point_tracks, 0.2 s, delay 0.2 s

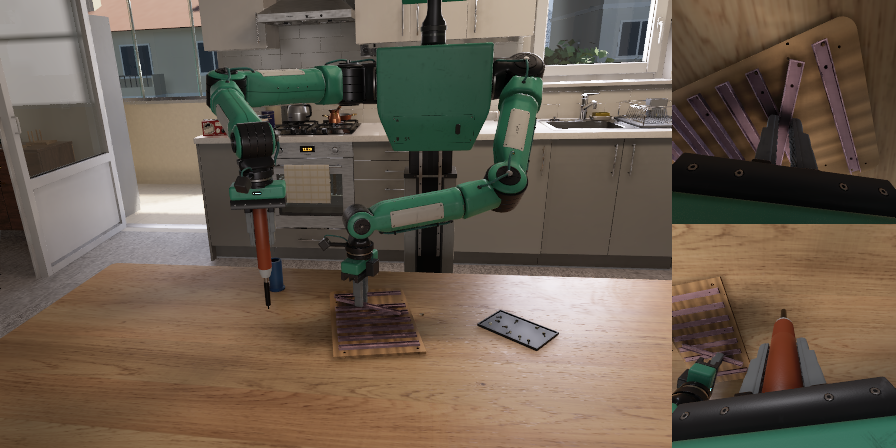R -156 31 1045, 4 94 34, -100 5 -3, 29. L 63 191 1240, 4 95 32, 50 -30 81, 13. Base. Camera 606, -4 -95 -32
0: (256.5, 182.7, 1.004)
1: (273.2, 237.0, 1.045)
2: (249.9, 238.1, 1.044)
10: (358.7, 254.6, 1.202)
11: (363.1, 296.0, 1.254)
12: (357.0, 301.6, 1.227)
base: (0.000, 0.000, 0.000)

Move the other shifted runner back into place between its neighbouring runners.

0: (256.5, 182.1, 1.004)
1: (266.3, 236.8, 1.045)
2: (256.9, 237.2, 1.044)
10: (358.8, 251.8, 1.201)
11: (362.8, 293.7, 1.251)
12: (357.3, 298.7, 1.227)
